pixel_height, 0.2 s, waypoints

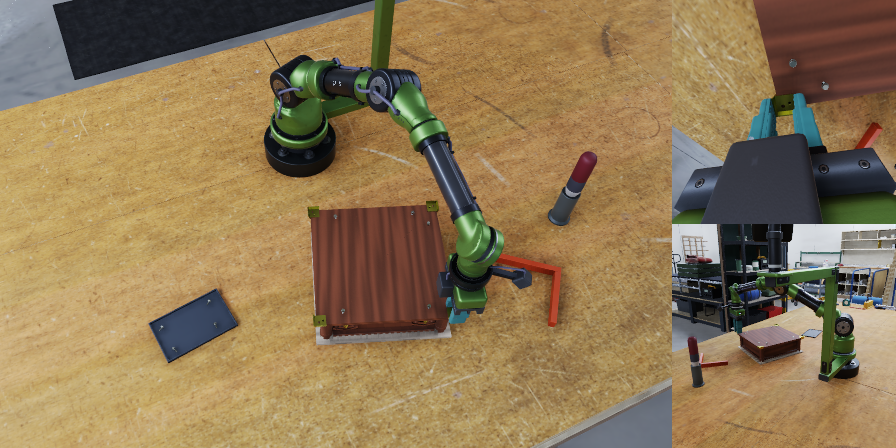R 228 995 519, 0 100 0, -7 0 100, 23. Camera 1097, 1 81 58, 100 -1 0

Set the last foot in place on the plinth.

R454309101499500501477
